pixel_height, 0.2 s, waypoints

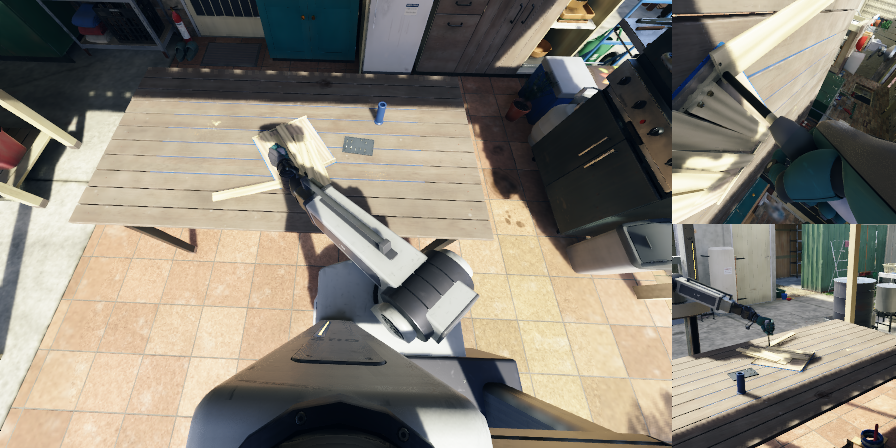R -200 747 615, 27 33 90, -96 20 21, 0, tips 36 65 101, 19 32 74, 6 29 74, -9 26 69, -21 27 68. Base. Camera 884, 0 93 37, 100 0 0

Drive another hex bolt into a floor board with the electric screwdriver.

R288149134501498504500t498502499i501499497m500500500r500503486l503501486 B500500500
